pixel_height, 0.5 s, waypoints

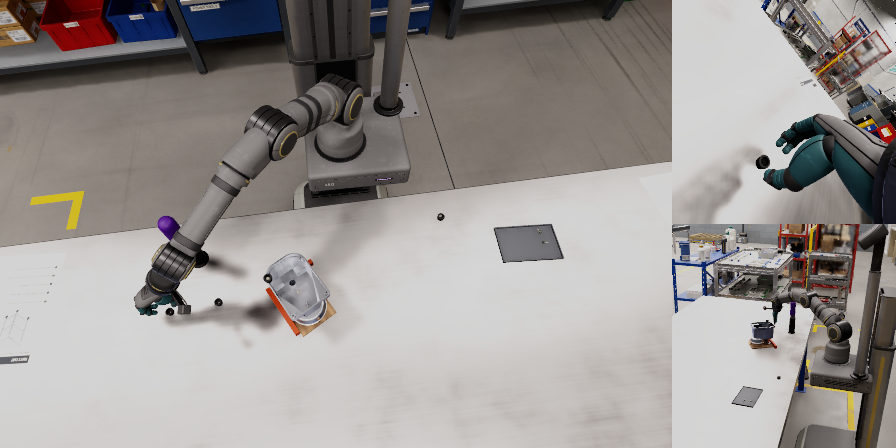R -435 832 221, 0 100 0, -97 0 -23, 32, tips 12 17 104, 20 62 105, 5 61 105. Base. Camera 870, -4 89 46, 100 4 0

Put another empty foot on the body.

R168311013500500500501t500500500i500500500m500500500 B500500500
